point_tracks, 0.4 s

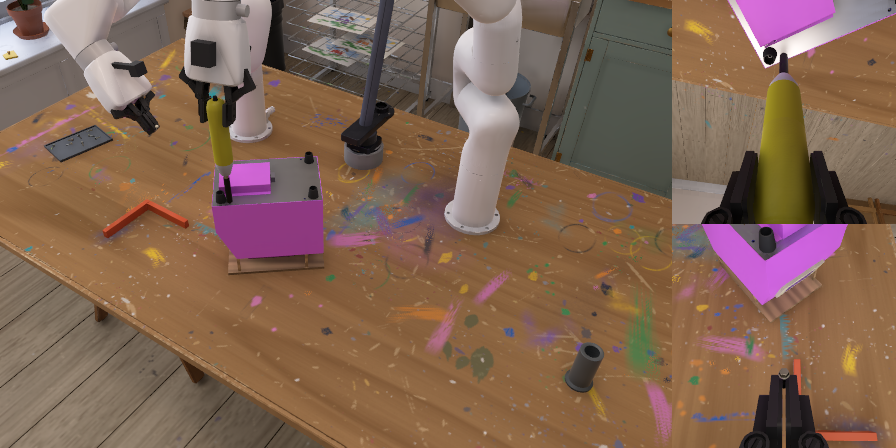R -395 -214 1279, 59 79 18, -55 56 -62, 2. L -200 -193 1026, -9 88 46, 95 21 -23, 34. Camera 928, 1 -75 -66
0: (108.6, 72.9, 1.257)
1: (150.1, 118.3, 1.286)
2: (142.4, 123.0, 1.272)
10: (215.8, 34.7, 0.971)
11: (230.6, 110.7, 1.020)
12: (201.7, 105.4, 1.032)

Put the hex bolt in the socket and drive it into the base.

0: (108.6, 72.9, 1.256)
1: (149.8, 118.6, 1.285)
2: (142.7, 122.9, 1.272)
10: (217.2, 40.1, 0.978)
11: (222.7, 113.8, 1.030)
12: (212.0, 111.8, 1.035)
